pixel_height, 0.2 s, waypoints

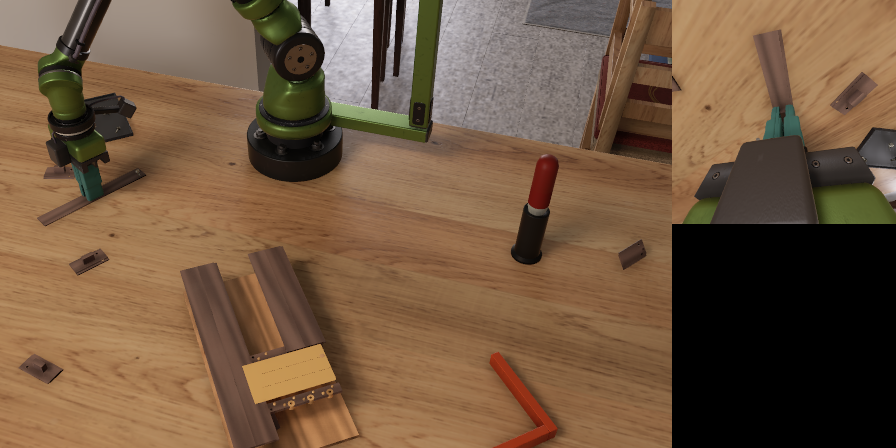R -405 839 995, 0 100 0, -69 0 73, 7. Camera 856, 0 68 74, 100 -1 0

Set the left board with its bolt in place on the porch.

R090187019500500500493
